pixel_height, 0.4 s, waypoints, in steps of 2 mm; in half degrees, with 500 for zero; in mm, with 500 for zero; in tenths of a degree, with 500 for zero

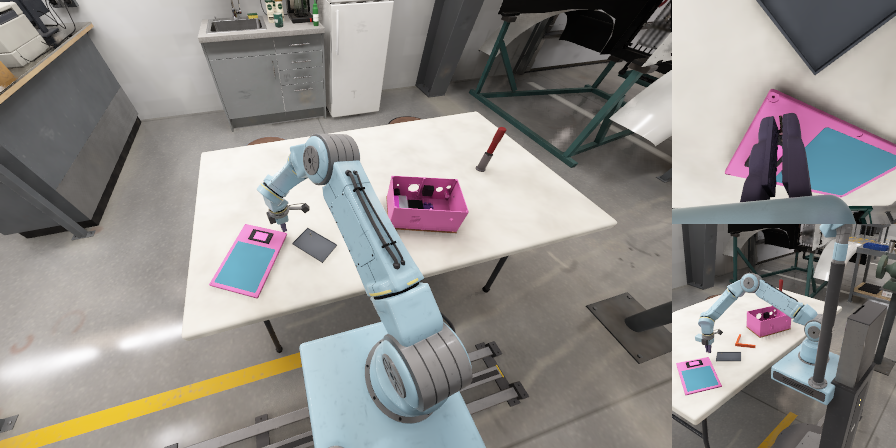R -196 735 576, 1 100 0, 45 0 -89, 6. Base. Camera 1566, 0 78 63, 100 0 0

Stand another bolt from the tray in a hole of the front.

R283228410505491500494
